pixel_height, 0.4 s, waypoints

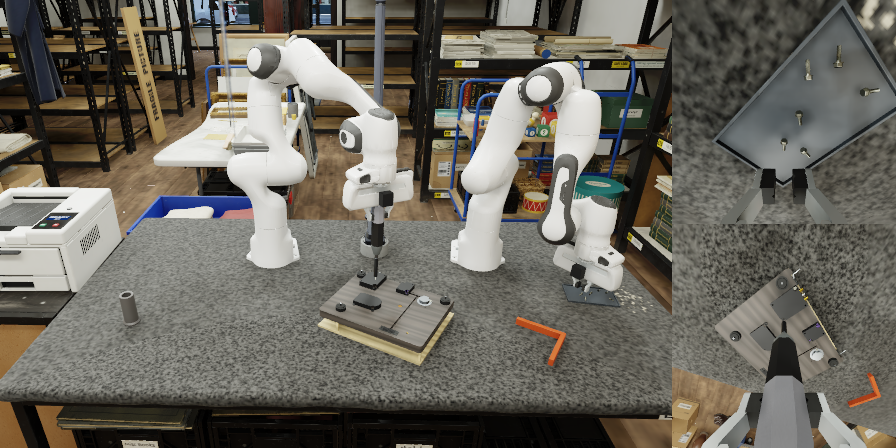R 116 576 1246, 1 100 -1, 92 0 40, 32. L 754 837 1292, 0 100 0, 55 0 -84, 13. Camera 879, 0 44 90, 100 0 0

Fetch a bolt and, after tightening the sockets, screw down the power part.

R377217293500500500490 L580288030500501500496
